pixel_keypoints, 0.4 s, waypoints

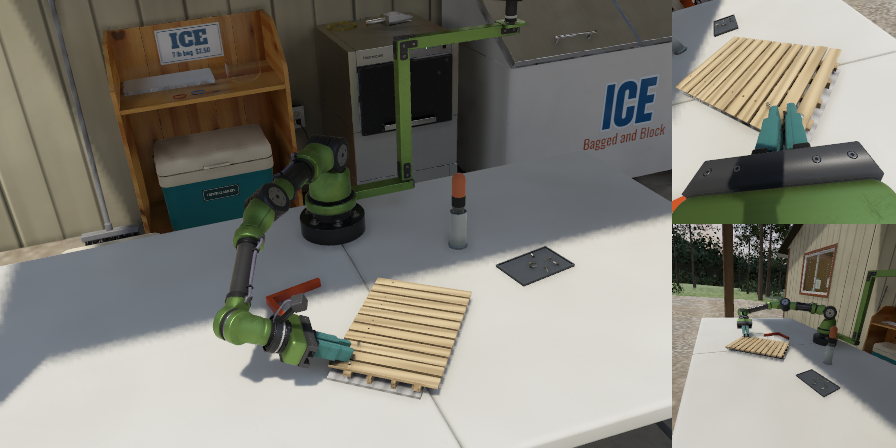R 15 237 1247, 89 27 37, 21 47 -86, 11. Camera 1622, -8 -87 -49

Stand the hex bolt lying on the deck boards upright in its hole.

R449666500505681499509693503
